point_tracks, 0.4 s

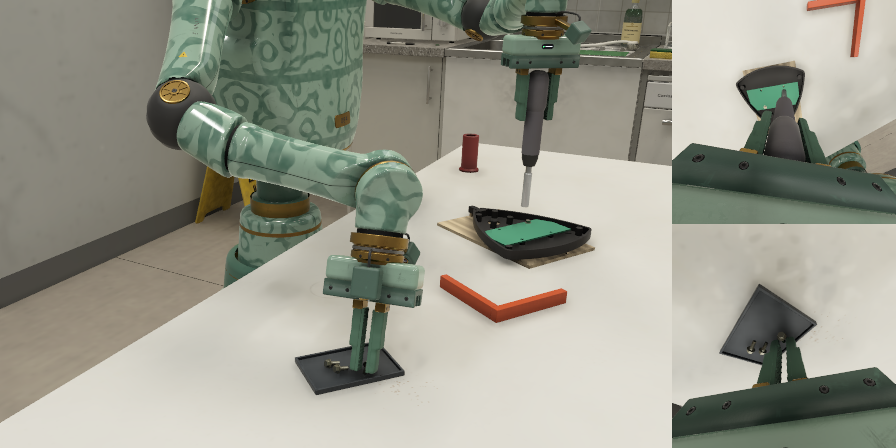R 34 163 817, -12 99 -1, 94 11 -31, 8. L 322 -181 1112, 0 94 35, -99 4 -12, 35. Base. Camera 455, 0 -94 -34
0: (375.7, 260.1, 0.818)
1: (352.3, 357.9, 0.821)
2: (375.1, 362.0, 0.813)
10: (541.3, 35.1, 1.071)
11: (517.2, 111.8, 1.109)
12: (549.3, 111.1, 1.115)
base: (0.000, 0.000, 0.000)

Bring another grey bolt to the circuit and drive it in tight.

0: (375.6, 263.8, 0.821)
1: (352.1, 361.3, 0.824)
2: (375.5, 365.5, 0.815)
10: (541.2, 34.3, 1.070)
11: (520.2, 111.0, 1.109)
12: (546.3, 110.4, 1.114)
